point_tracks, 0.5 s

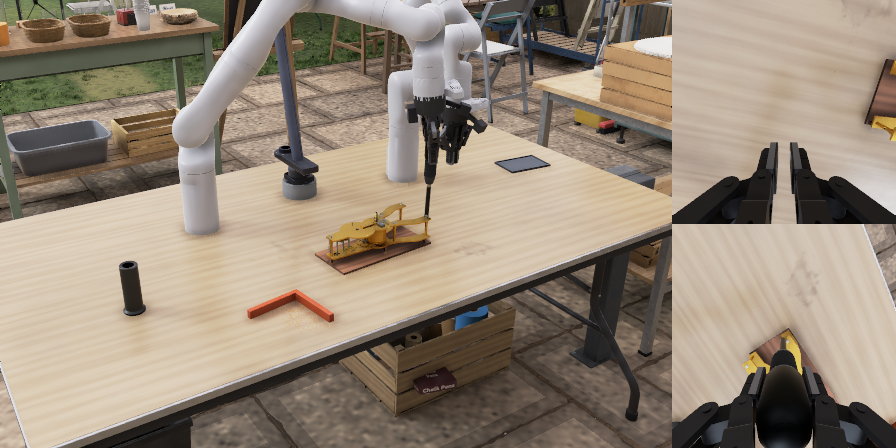R 231 -175 1796, 9 89 45, 3 45 -89, 34. L 312 -185 1991, 1 90 43, -73 30 -61, 11. Camera 876, -1 -90 -44
0: (428.8, 102.7, 1.741)
1: (429.0, 146.4, 1.820)
2: (432.2, 154.5, 1.772)
10: (454.6, 110.3, 1.940)
11: (448.0, 155.1, 1.982)
12: (455.4, 152.3, 2.001)

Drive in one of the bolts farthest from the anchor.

0: (428.7, 106.8, 1.745)
1: (428.2, 151.4, 1.817)
2: (430.7, 158.0, 1.778)
